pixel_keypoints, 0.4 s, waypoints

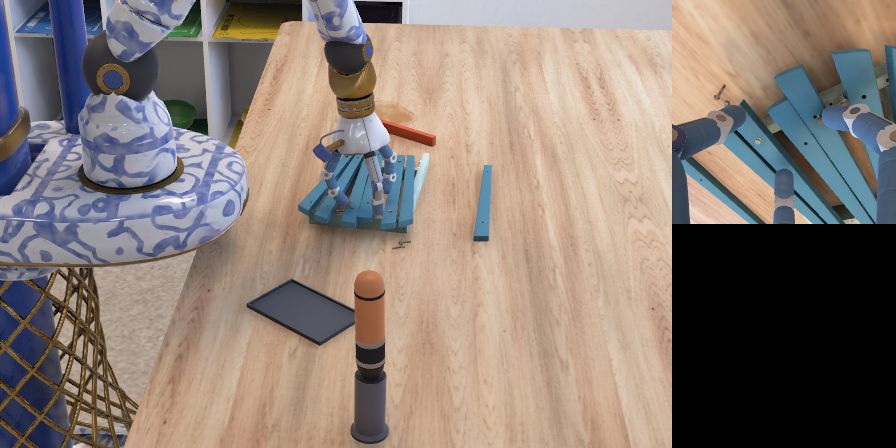R 53 -45 1831, 13 88 45, -30 -40 87, 70, tips 0 -43 146, 37 22 146, -37 22 146. Base. Camera 903, 0 -88 -48

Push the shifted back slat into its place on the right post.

R519346498536462499519434497t500500500i499500500m500500500 B500500500
